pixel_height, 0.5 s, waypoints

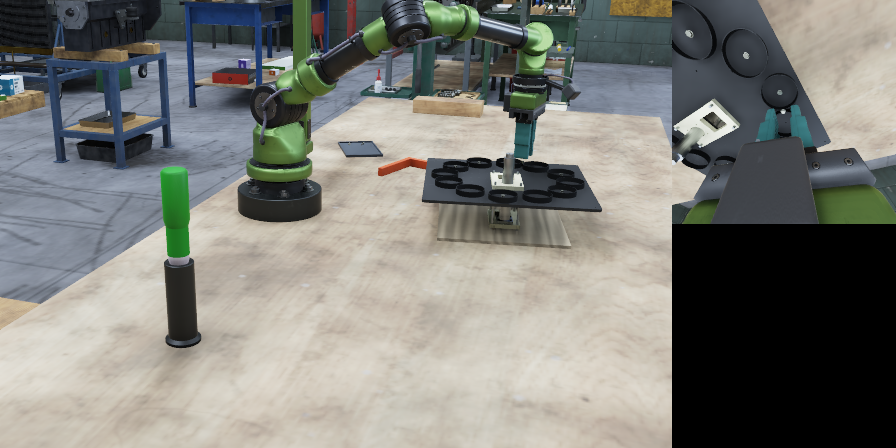R 387 384 1556, 0 100 1, 48 0 88, 21. Camera 504, 0 33 94, 100 -1 0

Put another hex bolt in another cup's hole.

R522153113500500500492
